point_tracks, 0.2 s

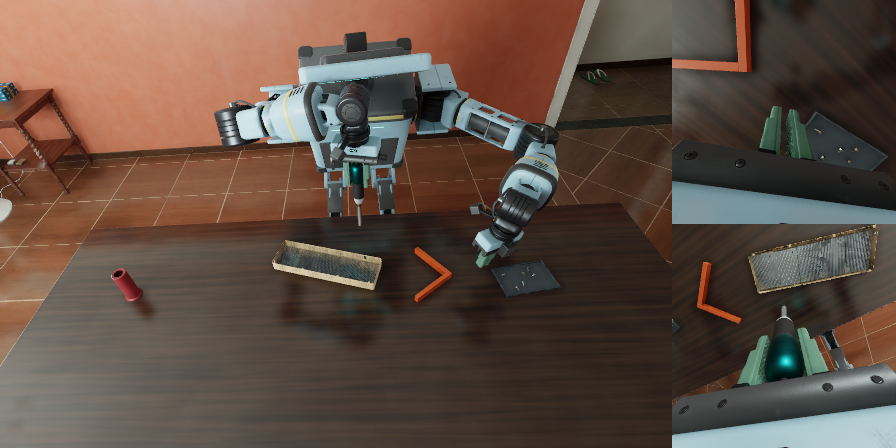R 55 -110 979, 8 72 69, -96 -13 25, 34. L 395 100 1030, -9 66 75, 89 -28 35, 8. Base. Camera 887, -8 -72 -69
0: (354.5, 139.1, 0.897)
1: (367.1, 181.1, 0.973)
2: (346.5, 179.0, 0.986)
10: (500.8, 231.4, 0.940)
11: (486.3, 258.5, 1.035)
12: (478.3, 261.8, 1.025)
base: (0.000, 0.000, 0.000)

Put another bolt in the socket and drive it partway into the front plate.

0: (364.5, 136.2, 0.893)
1: (373.7, 178.4, 0.970)
2: (358.4, 176.9, 0.980)
10: (517.8, 232.5, 0.942)
11: (505.7, 260.8, 1.033)
12: (496.7, 263.8, 1.026)
